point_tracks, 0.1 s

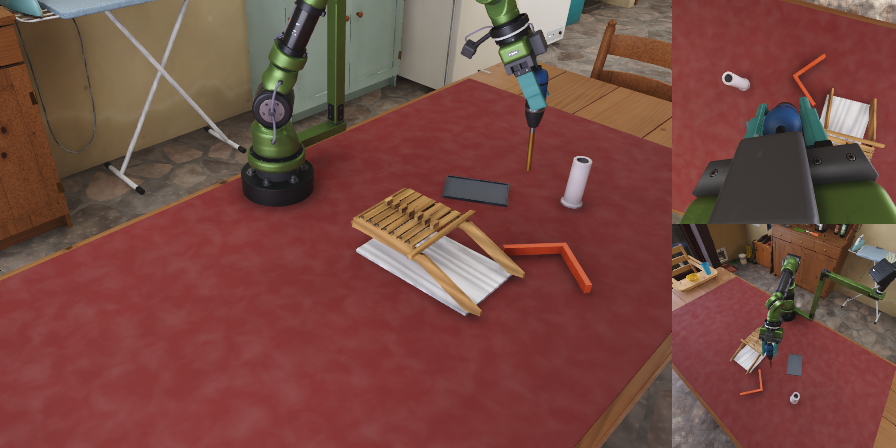R 376 -235 1137, 47 81 34, -35 53 -77, 40. Camera 771, 1 -82 -58
0: (513.3, 37.5, 1.095)
1: (538.9, 90.6, 1.160)
2: (535.9, 102.7, 1.113)

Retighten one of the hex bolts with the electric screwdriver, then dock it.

0: (495.4, 42.4, 1.073)
1: (520.2, 102.0, 1.119)
2: (518.0, 106.0, 1.103)
